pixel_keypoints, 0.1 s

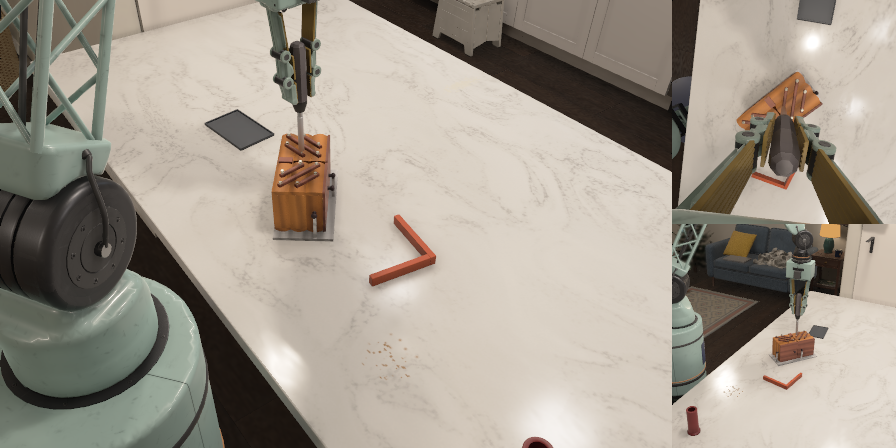R -68 -248 1161, 2 76 64, 74 -45 50, 28. Base. Camera 822, 0 -76 -65

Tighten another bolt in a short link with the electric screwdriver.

R457196500457295506466290494 B500500500
